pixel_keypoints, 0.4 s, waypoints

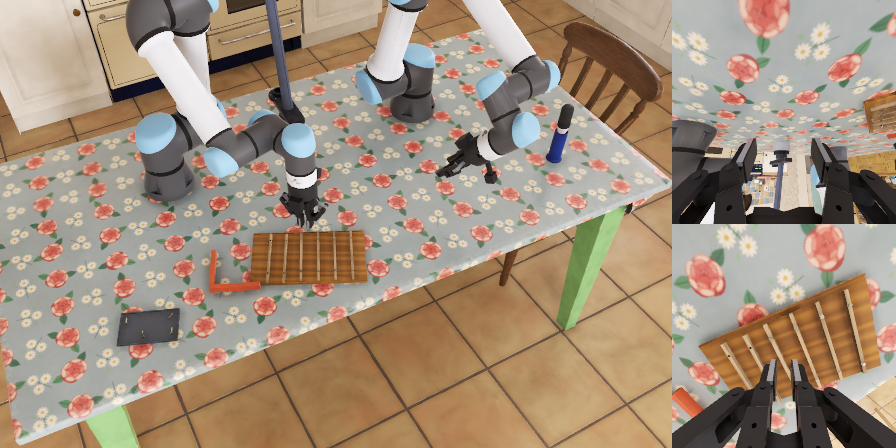R -81 -11 1754, 2 68 73, 93 25 -27, 15. L 308 -161 1826, -54 25 80, -57 60 -57, 61. Camera 2151, -1 -68 -73

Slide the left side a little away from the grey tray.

R469451501464502495477496506 L661357502629396511648377505
